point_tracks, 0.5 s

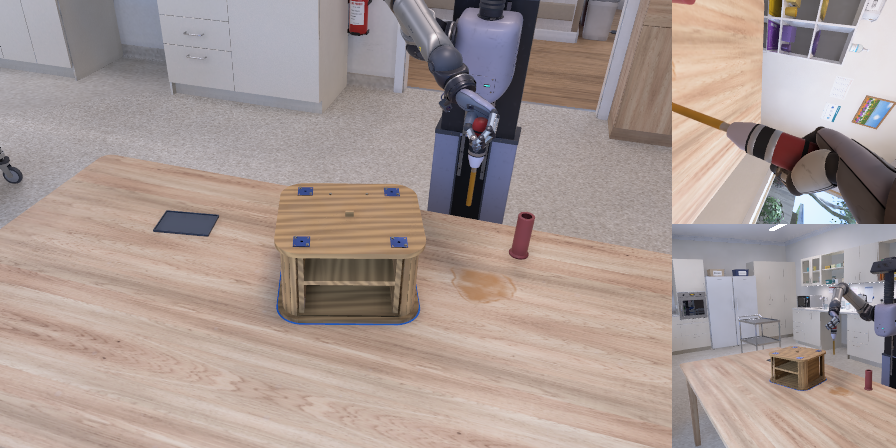R 276 -152 1214, -26 93 -26, 93 16 -33, 0, tips 11 41 100, 17 40 102, 2 39 102, -10 40 102. Base. Camera 912, 1 -83 -56
0: (486.6, 92.7, 1.245)
1: (469.8, 145.3, 1.217)
2: (480.0, 146.5, 1.210)
3: (0.011, 0.041, 0.100)
4: (0.017, 0.040, 0.102)
5: (0.002, 0.039, 0.102)
6: (-0.010, 0.040, 0.102)
base: (0.000, 0.000, 0.000)

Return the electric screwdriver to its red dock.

0: (515.1, 99.0, 1.325)
1: (515.8, 150.5, 1.290)
2: (525.4, 150.2, 1.289)
3: (0.025, 0.067, 0.083)
4: (0.016, 0.020, 0.089)
5: (0.005, 0.033, 0.099)
